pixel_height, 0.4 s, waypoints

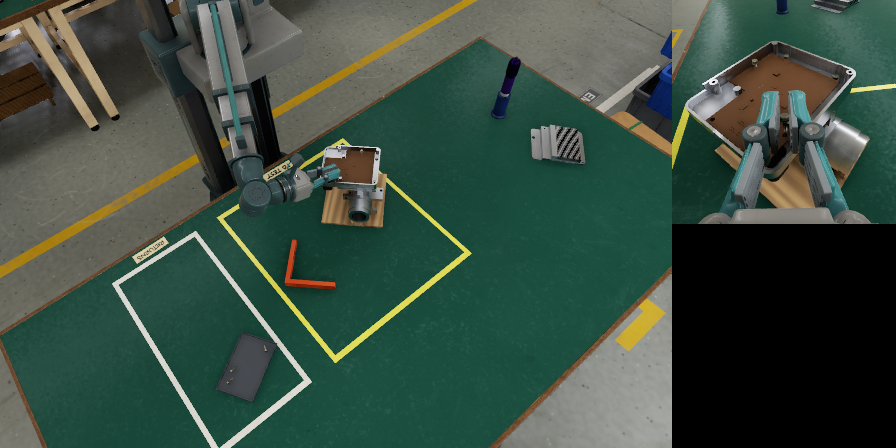R -57 1024 831, 82 23 53, 54 0 -84, 7. Base. Camera 1185, -4 84 55, 100 5 0

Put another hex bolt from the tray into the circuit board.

R331172157500500500493 B500500500
